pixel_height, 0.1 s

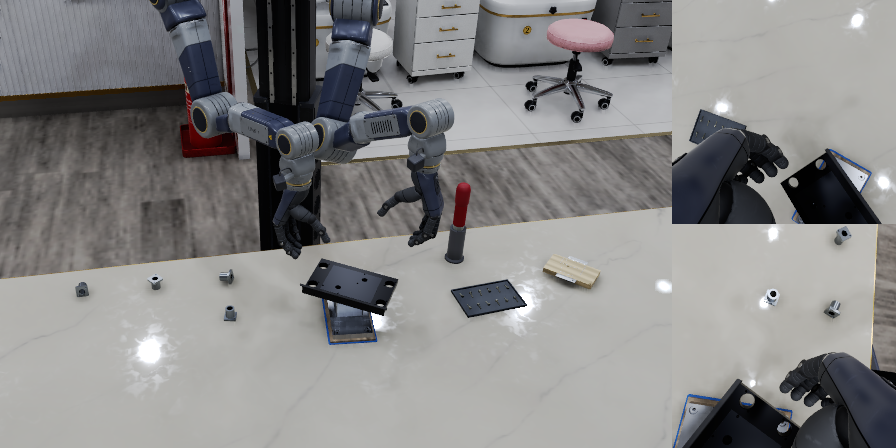R -36 979 1335, 57 79 -25, -76 61 20, 70, tips 15 5 125, 21 89 126, 4 89 125, -13 90 121, -27 91 108. L 146 880 1271, -60 79 13, -74 -61 29, 70, tips 15 -4 125, 21 -89 125, 4 -89 125, -13 -90 122, -27 -90 109. Base. Camera 1149, 1 57 82, 100 -2 0

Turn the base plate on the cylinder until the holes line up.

R308244170500500500501t500500500i500500499m500500501l500501500 L398225269500500500499t500500500i500501500m500500500r500500500l500498499 B499501531
